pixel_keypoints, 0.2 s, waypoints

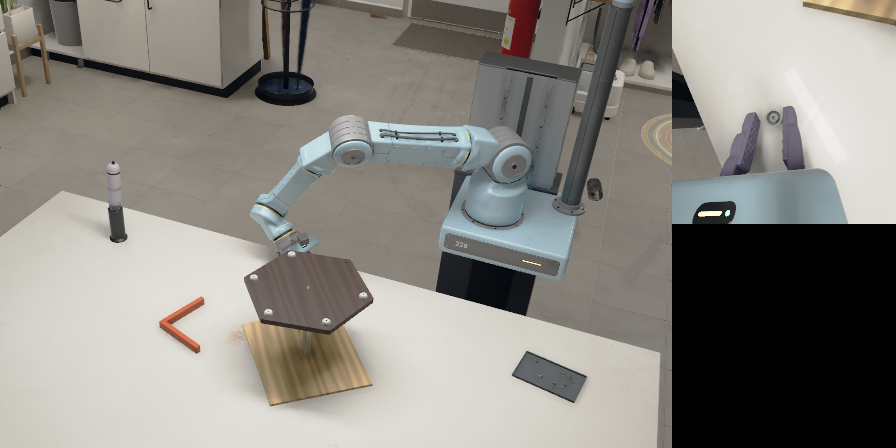R -75 133 2045, 52 86 -1, -65 39 -65, 28. Base. Camera 1266, 6 -83 -56

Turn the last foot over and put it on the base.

R448516501
